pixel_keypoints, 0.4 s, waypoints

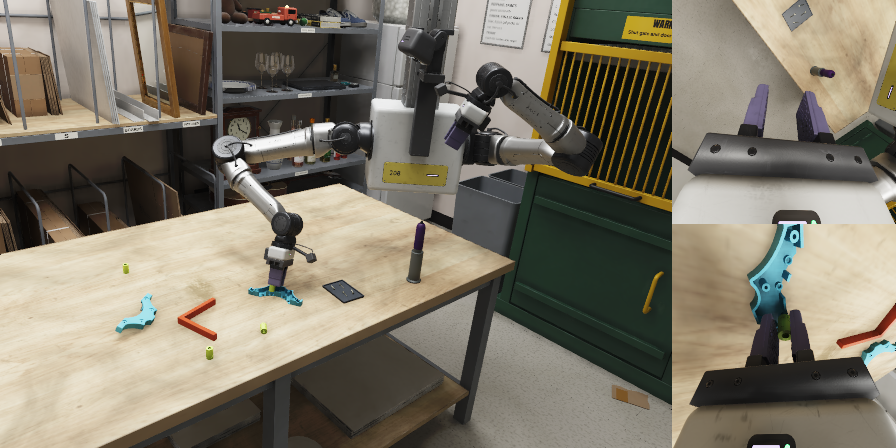R -178 170 1592, -20 98 5, -24 0 -97, 17. L 297 -212 1356, -48 78 41, 15 -39 91, 36. Base. Camera 834, 7 -92 -39

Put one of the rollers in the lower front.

R447528501441587496439588506 L643313500615370500616378500
